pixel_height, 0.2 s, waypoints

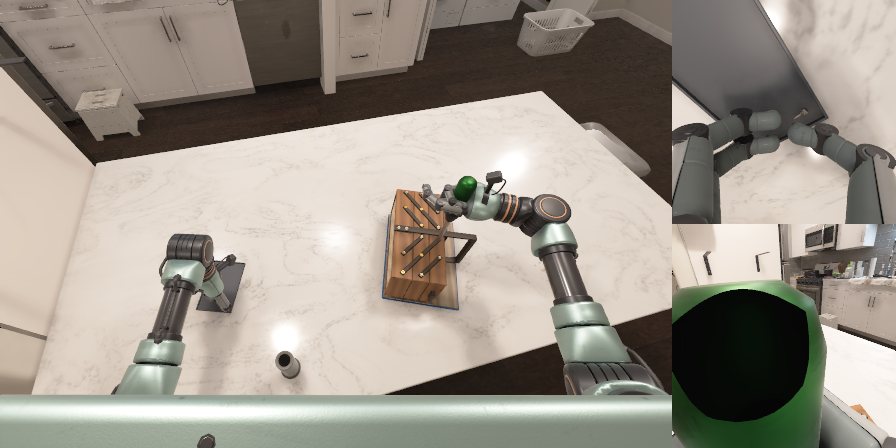R 193 486 418, -94 4 34, 34 1 94, 0, tips 0 6 136, 12 -30 59, -12 -31 60. L -314 764 269, -7 99 -10, 74 -1 -67, 6, tips 0 12 130, 12 -11 130, -12 -11 130. Base. Head 0 56. Camera 786, 0 83 56, 100 0 0

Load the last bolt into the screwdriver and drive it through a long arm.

R424190295500500502500t500507497i496542462m504542461 L219301023501494504500t500500500i500501499m500500500 B500500500 E500500
